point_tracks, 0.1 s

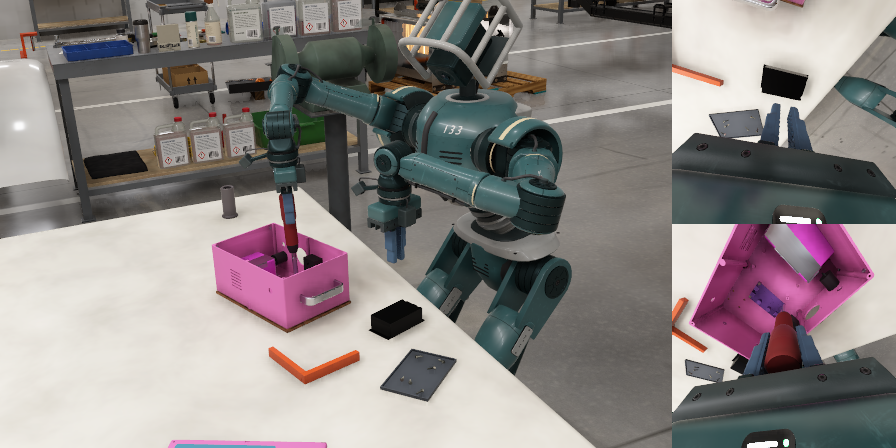R -105 -20 1755, 8 93 35, -11 -34 93, 34. L 123 64 1601, 5 92 38, 74 -29 60, 12. Base. Camera 833, -5 -93 -38
0: (282.8, 163.4, 1.713)
1: (289.2, 218.3, 1.730)
2: (287.9, 210.4, 1.780)
10: (393.5, 199.6, 1.555)
11: (400.1, 251.5, 1.610)
12: (389.3, 256.4, 1.591)
base: (0.000, 0.000, 0.000)

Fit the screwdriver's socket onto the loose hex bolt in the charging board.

0: (282.8, 163.8, 1.713)
1: (288.8, 216.2, 1.746)
2: (288.3, 213.2, 1.765)
10: (393.5, 199.5, 1.555)
11: (400.2, 251.5, 1.610)
12: (389.4, 256.3, 1.591)
